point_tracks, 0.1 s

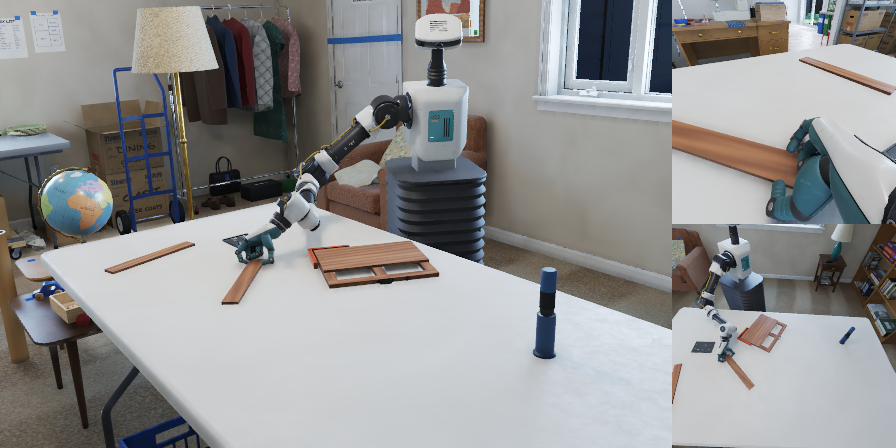R -241 125 1985, -4 95 -32, -99 0 12, 25, tips 17 19 107, 17 74 107, 6 45 63, -10 43 56, -22 42 51. Base. Camera 692, -4 -96 -29
0: (257.0, 226.7, 2.023)
1: (261.3, 265.1, 1.982)
2: (246.6, 265.0, 1.988)
3: (0.017, 0.019, 0.107)
4: (0.017, 0.074, 0.107)
5: (0.006, 0.045, 0.063)
6: (-0.010, 0.043, 0.056)
7: (-0.022, 0.042, 0.051)
base: (0.000, 0.000, 0.000)

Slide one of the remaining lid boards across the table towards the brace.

0: (263.1, 227.3, 2.016)
1: (268.1, 265.5, 1.976)
2: (257.9, 265.9, 1.976)
3: (0.016, 0.030, 0.104)
4: (0.018, 0.063, 0.103)
6: (-0.011, 0.043, 0.055)
7: (-0.021, 0.042, 0.051)
